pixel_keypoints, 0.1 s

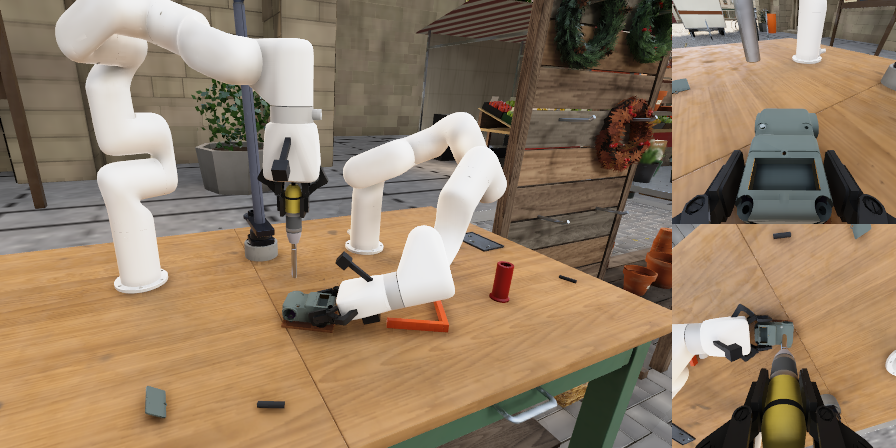R -82 -40 708, -3 94 34, -100 -6 8, 31. L -32 180 807, -94 25 22, 13 -32 94, 78. Camera 480, 3 -94 -33

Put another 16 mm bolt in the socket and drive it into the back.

R456372500462467502452466498 L542603496492604497485640496
